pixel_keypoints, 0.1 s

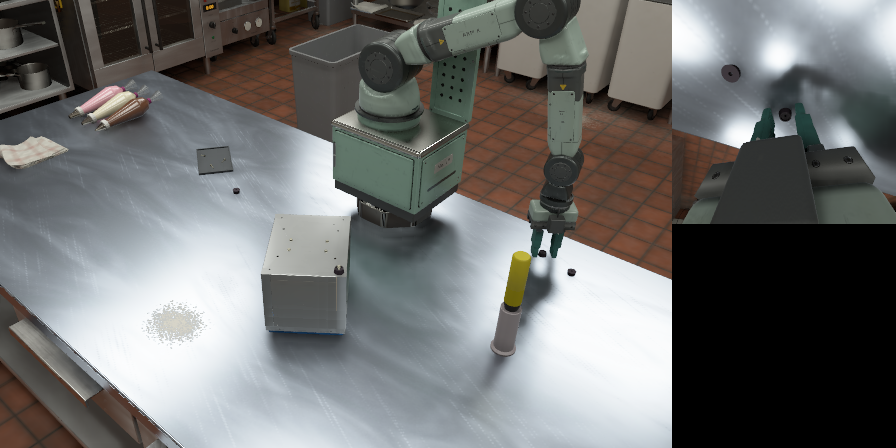R 477 60 1461, 0 82 57, -100 -3 5, 32. Camera 892, 0 -82 -57

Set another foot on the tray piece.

R715473501716539501693538501
